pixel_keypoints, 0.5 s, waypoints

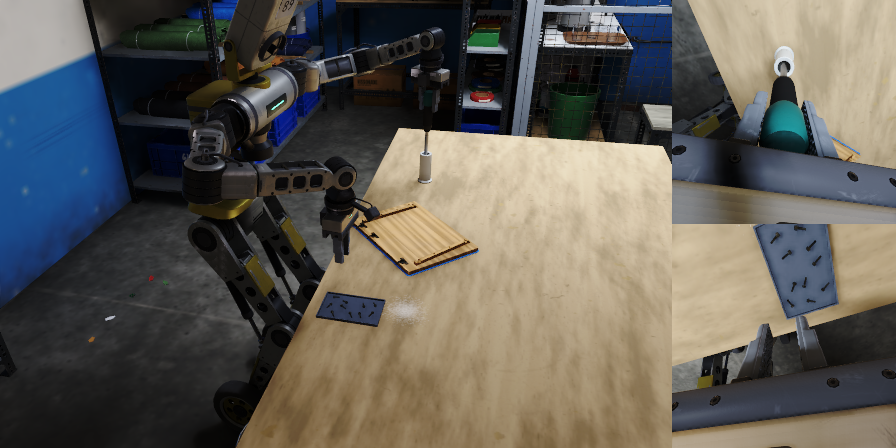R 14 70 1366, 4 86 51, -36 49 -79, 26. L 291 -370 1838, 3 86 51, 76 31 -57, 36. Base. Camera 888, -4 -86 -51

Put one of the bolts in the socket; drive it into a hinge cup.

R503476500 L593250489597309491585305488 B500500500
